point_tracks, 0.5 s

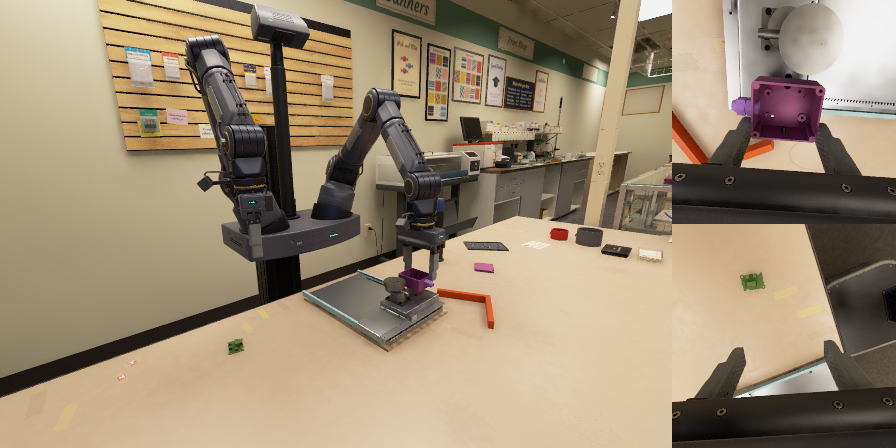R -180 48 673, 3 97 24, -34 -21 92, 82. L 219 124 786, 4 97 25, -63 -17 76, 65. Base. Camera 1163, -4 -97 -24
0: (249.0, 191.1, 0.645)
1: (256.7, 251.3, 0.627)
2: (252.5, 238.7, 0.720)
10: (420.2, 226.1, 0.756)
11: (405.8, 266.0, 0.818)
12: (433.2, 275.3, 0.754)
base: (0.000, 0.000, 0.000)

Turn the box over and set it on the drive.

10: (418.4, 229.9, 0.757)
11: (405.5, 270.3, 0.814)
12: (429.6, 278.6, 0.757)
